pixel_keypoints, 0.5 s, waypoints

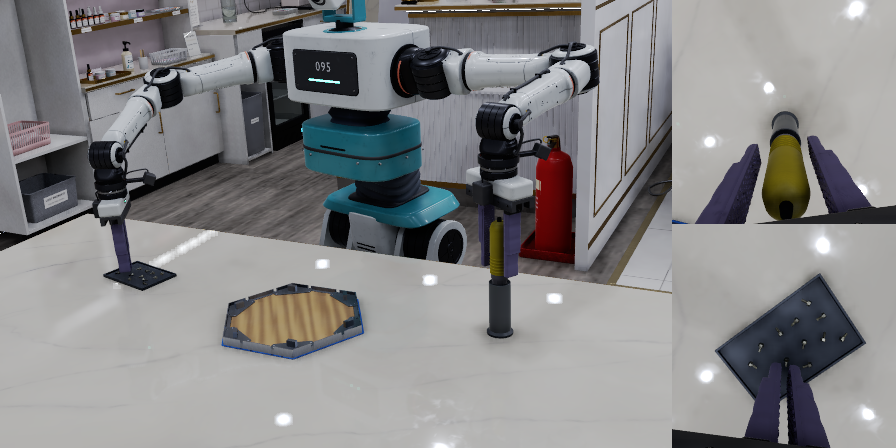R -479 94 1898, 8 94 34, 8 33 -94, 8. L 290 71 1485, 7 94 34, 46 27 -85, 54. Base. Camera 721, -7 -94 -34

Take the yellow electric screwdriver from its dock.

R281487500290557501288565498 L661463500674568500648548500 B500500500
